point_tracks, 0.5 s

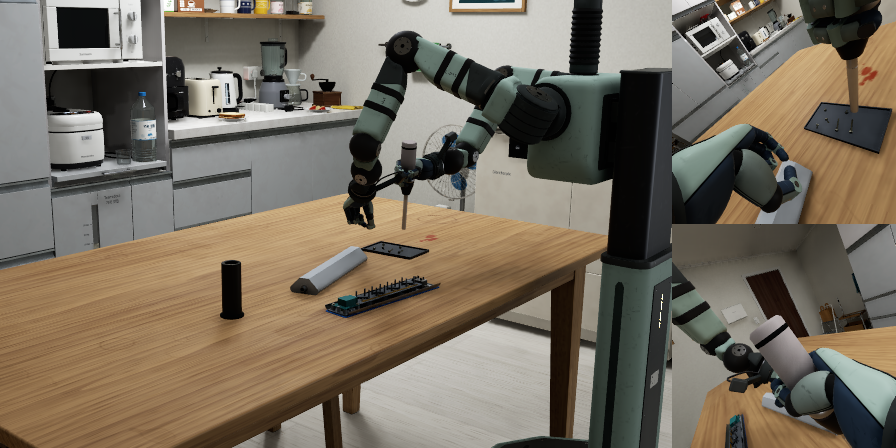R 167 -114 2054, -18 40 -90, -98 -12 14, 0, tips 13 41 100, 18 43 103, 4 30 98, -9 37 99. L 74 12 2070, 26 89 37, 51 20 -84, 2, tips 15 -28 91, 16 -50 92, 6 -36 62, -9 -34 55. Base. Camera 1326, 1 -97 -23
0: (409.8, 158.5, 2.162)
1: (408.9, 175.8, 2.053)
2: (400.6, 174.9, 2.056)
3: (0.013, 0.041, 0.100)
4: (0.018, 0.043, 0.103)
5: (0.004, 0.030, 0.098)
6: (-0.009, 0.037, 0.099)
10: (353.2, 182.6, 2.026)
11: (368.0, 228.9, 2.061)
12: (363.1, 227.1, 2.079)
13: (0.015, -0.028, 0.091)
14: (0.016, -0.050, 0.092)
15: (0.006, -0.036, 0.062)
16: (-0.009, -0.034, 0.055)
base: (0.000, 0.000, 0.000)

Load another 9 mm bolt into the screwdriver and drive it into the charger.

0: (420.7, 155.9, 2.163)
1: (430.9, 184.4, 2.071)
2: (423.0, 183.2, 2.068)
3: (0.022, 0.064, 0.086)
4: (0.016, 0.020, 0.088)
5: (0.004, 0.029, 0.097)
6: (-0.009, 0.035, 0.098)
10: (357.9, 181.2, 2.056)
11: (371.3, 226.4, 2.097)
12: (364.9, 224.9, 2.112)
13: (0.015, -0.029, 0.091)
15: (0.005, -0.037, 0.063)
